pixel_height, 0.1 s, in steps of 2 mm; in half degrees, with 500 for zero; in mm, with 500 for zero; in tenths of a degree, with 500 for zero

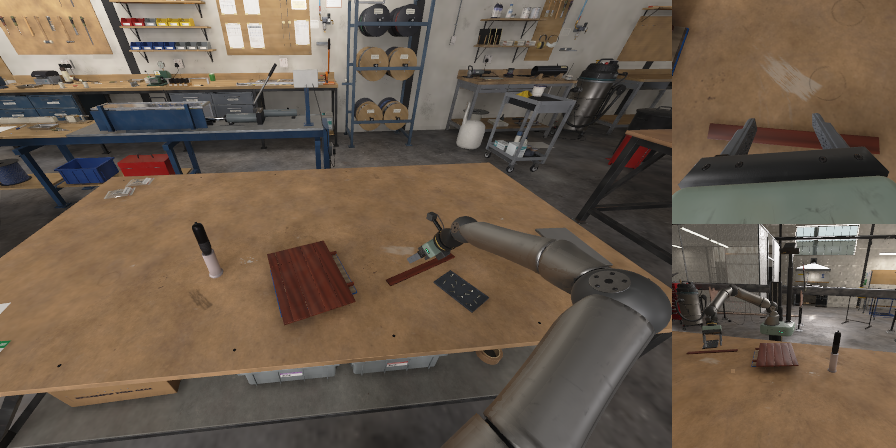R 301 633 668, -31 85 43, 81 -1 59, 80. Base. Camera 1454, 0 60 80, 100 0 0

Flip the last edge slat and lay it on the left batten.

R414254417491468492465
